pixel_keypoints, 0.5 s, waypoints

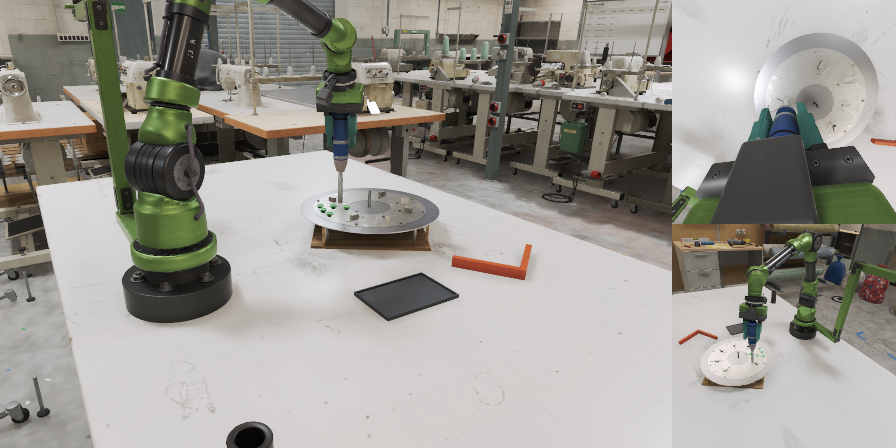R 12 -186 1079, 4 81 58, 99 7 -15, 37. Camera 401, 1 -94 -35

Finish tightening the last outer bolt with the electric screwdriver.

R503291499500371496509371502
